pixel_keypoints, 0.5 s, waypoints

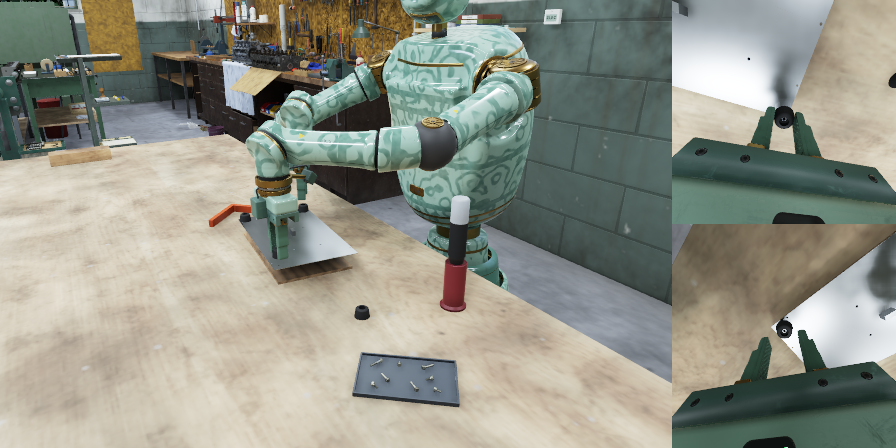R -86 -81 1285, 2 93 37, -3 37 -93, 38. L -113 51 992, 3 93 37, 48 31 -82, 26. Base. Camera 1251, -2 -93 -37

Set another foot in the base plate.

R464383500467446500465457500 L438461508446551512438540507 B500500500
